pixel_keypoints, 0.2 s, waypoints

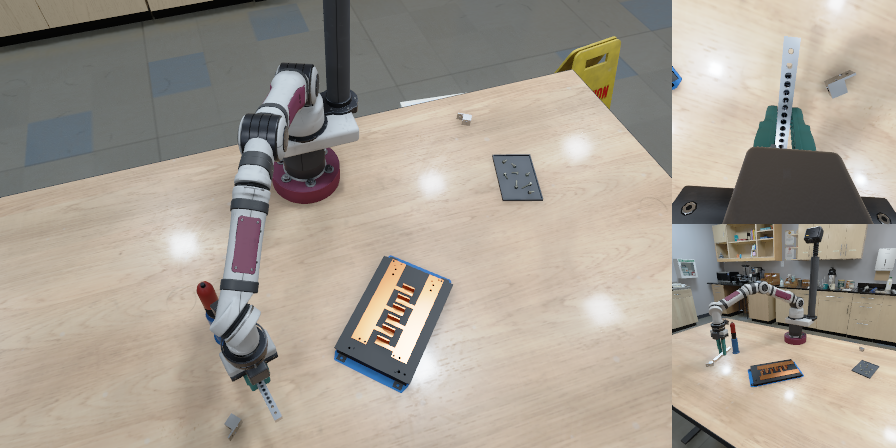R -136 277 905, 1 59 81, -86 42 -29, 14. Camera 972, -2 -59 -81

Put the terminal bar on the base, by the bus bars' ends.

R444688504455721502446732505
